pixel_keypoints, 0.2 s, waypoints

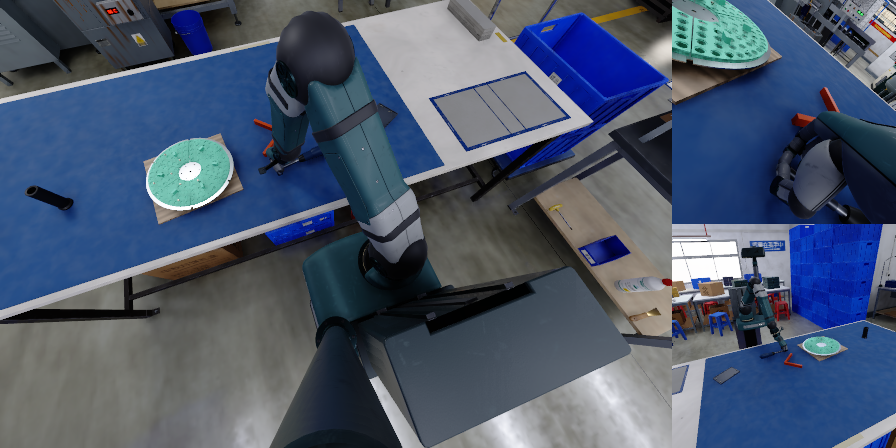R -220 -199 845, -8 47 88, -49 -79 38, 0, tips 18 41 105, 19 53 108, 6 45 63. Base. Camera 716, 0 -36 -93

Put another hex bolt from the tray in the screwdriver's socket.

R438388494442423502440416499t501506496i501495498m500500500 B500500500
